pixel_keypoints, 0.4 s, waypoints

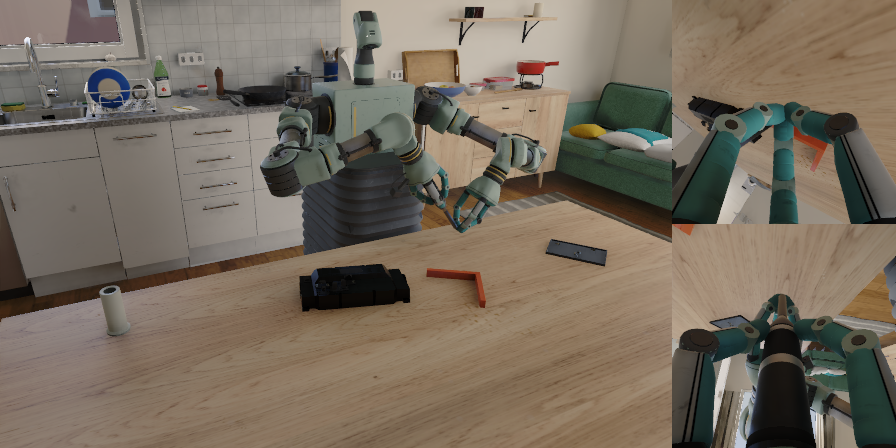R 266 -66 1245, 53 65 55, -12 -58 80, 24, tips 0 -22 146, 17 8 145, -17 8 145. L 343 7 1312, -52 84 12, 75 39 54, 0, tips 0 7 147, 4 -3 146, -4 -3 146. Base. Camera 625, -1 -91 -41

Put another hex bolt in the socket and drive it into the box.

R580413498602467503599457493t500524487i478483485m522481484 L647447500626506502619498497t500482490i481511486m519511486 B500500500
